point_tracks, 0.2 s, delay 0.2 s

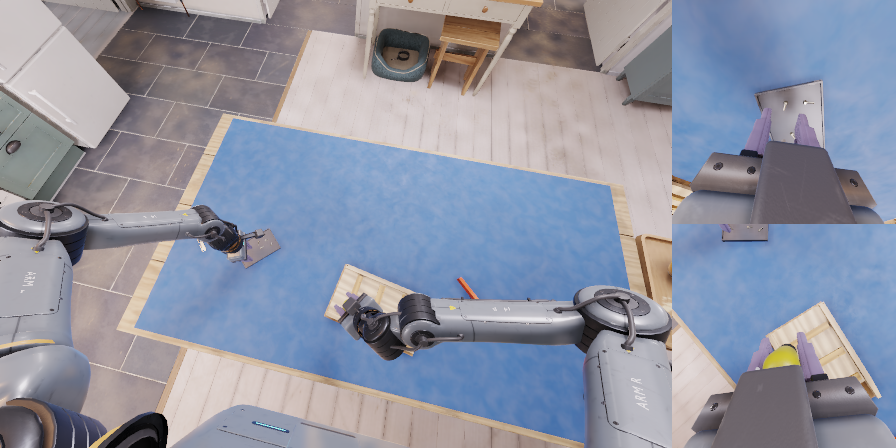R 26 220 701, -34 -2 94, 70 -67 25, 36. L -321 107 920, 4 35 94, -18 -92 35, 36. Base. Camera 933, 0 -36 -93
0: (363.8, 318.5, 0.588)
1: (337.2, 310.0, 0.694)
2: (351.3, 294.9, 0.708)
10: (232.9, 243.3, 0.808)
11: (246.3, 245.1, 0.930)
12: (247.1, 259.9, 0.910)
base: (0.000, 0.000, 0.000)

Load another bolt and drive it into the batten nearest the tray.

0: (363.6, 318.5, 0.589)
1: (341.6, 305.1, 0.699)
2: (346.7, 299.7, 0.704)
10: (233.2, 243.4, 0.809)
11: (246.6, 246.1, 0.930)
12: (247.3, 259.0, 0.913)
